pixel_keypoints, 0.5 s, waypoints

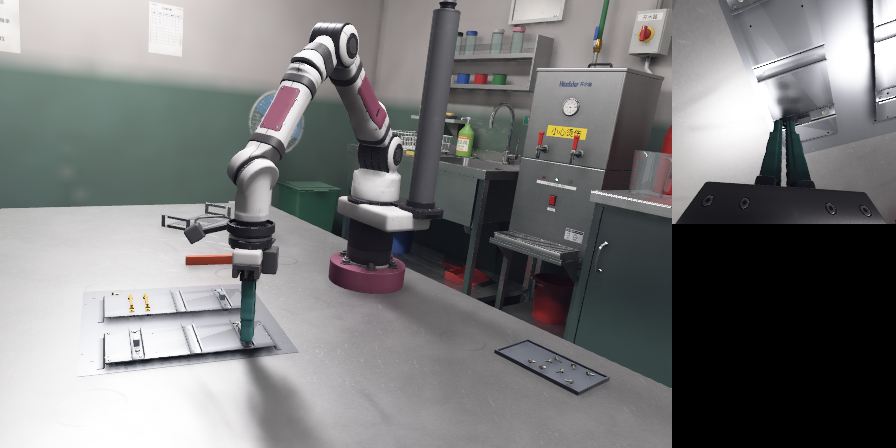R -136 164 788, -7 97 22, -2 -22 97, 4. Camera 376, 10 -97 -22

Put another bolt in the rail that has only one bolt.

R414549500410665503412657497
